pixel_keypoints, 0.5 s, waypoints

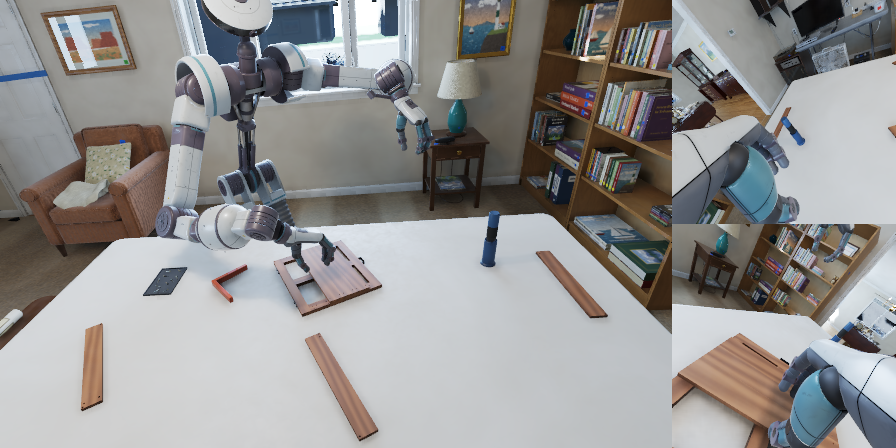R -67 127 1212, 22 83 52, 88 -40 25, 47, tips 21 24 153, 30 91 154, 6 91 154. L 267 -270 1302, 8 87 49, -68 -31 67, 45, tips 21 -25 153, 30 -91 155, 6 -91 154. Base. Camera 760, -9 -87 -49

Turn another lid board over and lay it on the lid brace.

R433516382436571388454560389t500501500i500501500m500500500 L575333500566382503583387497t500501500i500500500m500500500 B500500500
